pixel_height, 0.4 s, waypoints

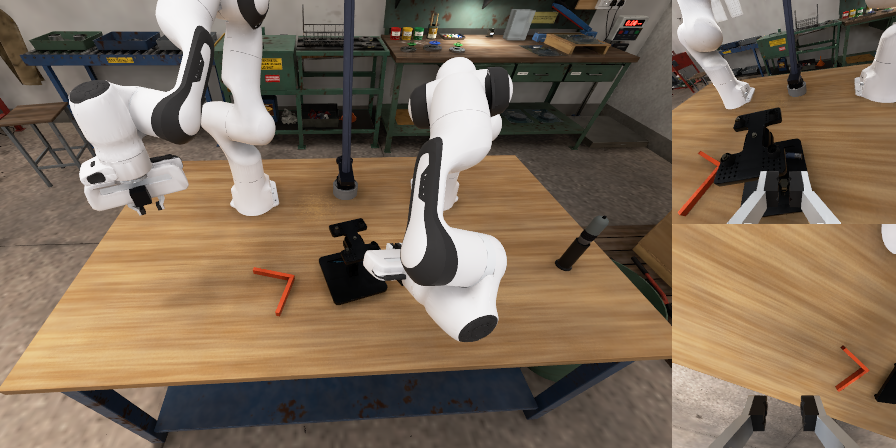R -449 491 567, -1 100 0, 88 1 48, 28. L 151 542 487, -30 31 90, 95 20 24, 8. Camera 770, 1 69 72, 100 -1 0

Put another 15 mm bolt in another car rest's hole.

R149206279500500500500 L382245222524492477497
